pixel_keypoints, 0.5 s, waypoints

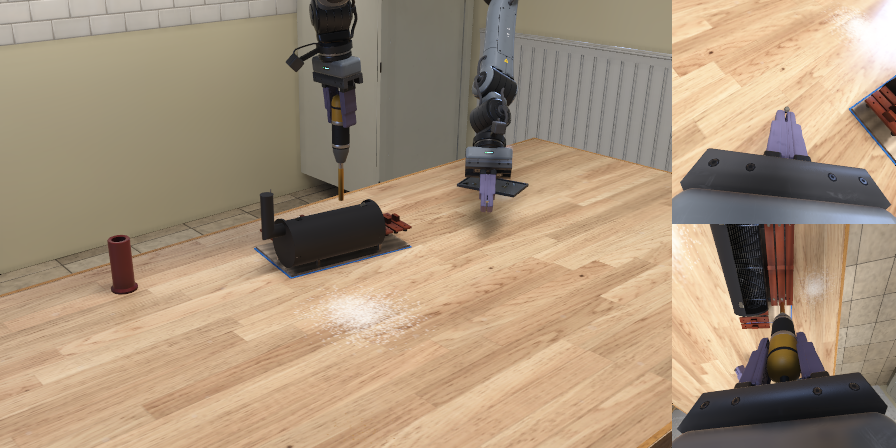R 11 -211 1562, 10 89 45, -64 -29 71, 36. L 309 -40 1609, -11 91 -40, -98 -5 17, 2. Base. Camera 647, -1 -93 -38

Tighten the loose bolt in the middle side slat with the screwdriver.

R499254500508345508502342492 L651393500645469499653470500 B500500500
